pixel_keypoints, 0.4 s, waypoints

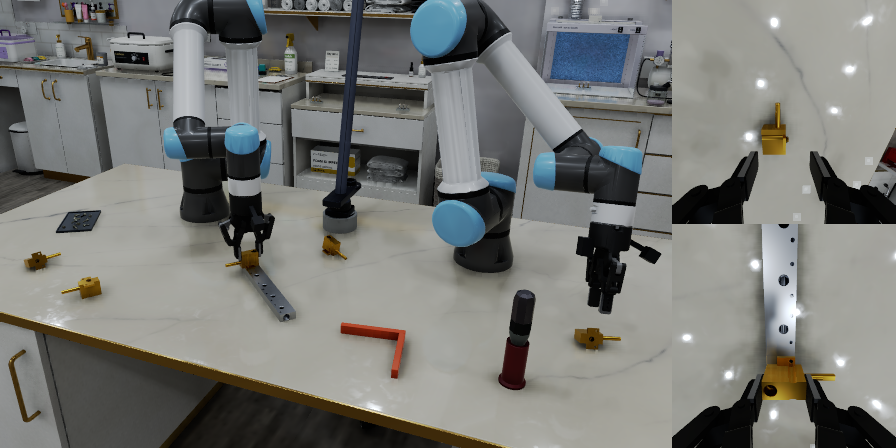R -213 61 1405, -1 92 39, -90 17 -41, 42. L 518 148 1134, -11 99 9, -8 8 -99, 56. Camera 674, 1 -92 -39

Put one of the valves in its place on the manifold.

R410468501422534500402540503
